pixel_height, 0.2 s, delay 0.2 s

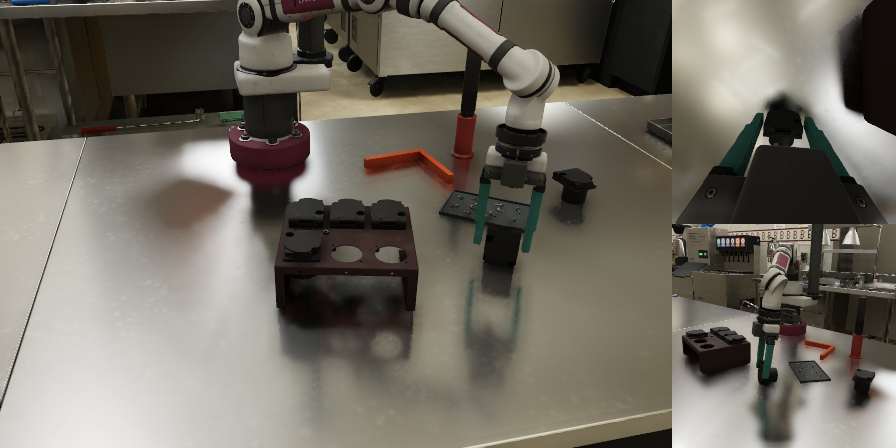R 255 486 783, -4 99 -11, -95 0 31, 59. Camera 531, 0 51 86, 100 -1 0

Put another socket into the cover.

R500244035500500500500
